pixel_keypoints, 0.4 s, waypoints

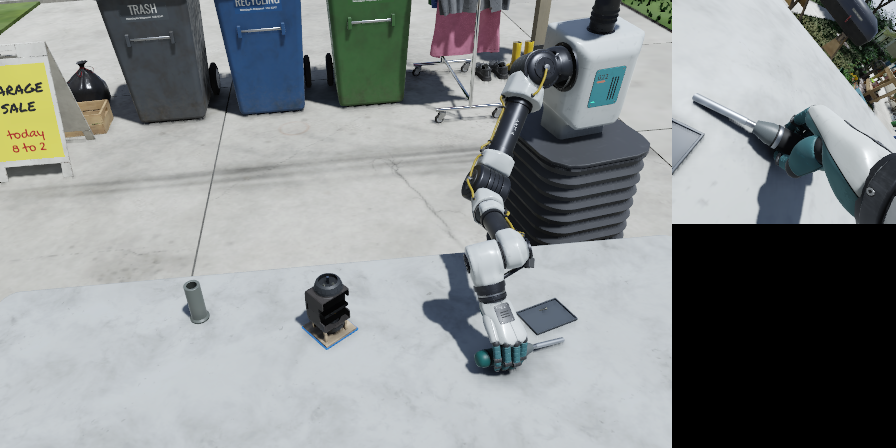R 369 285 1245, 6 81 58, 34 53 -78, 16, tips 15 34 122, 19 67 125, 4 62 124, -12 64 121, -28 74 109. Base. Camera 1750, -6 -81 -58

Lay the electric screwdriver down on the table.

R675634499662681505676708494t500485503i502501500m500508501r500506500l500496500 B500500500
